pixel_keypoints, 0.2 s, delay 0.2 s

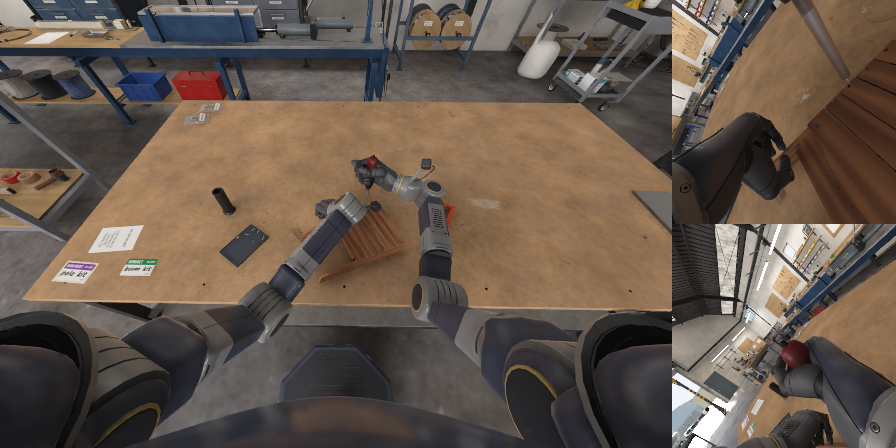R 40 -149 653, -97 17 -16, -23 -84 49, 0, tips 35 65 102, 20 38 68, 5 37 68, -10 32 64, -22 31 61. L -21 -3 789, -17 61 78, 30 78 -55, 1, tips 18 -35 106, 19 -59 108, 7 -43 74, -10 -40 66, -22 -39 59. Base. Head 0 55. Camera 698, 0 -57 -82

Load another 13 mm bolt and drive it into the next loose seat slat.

R550415503513427504511420504t499503498i501508488m500506490r499510491l499511487 L499462500494503496492492503t500500500i500500500m500500500r500500500l500500500 B500500500
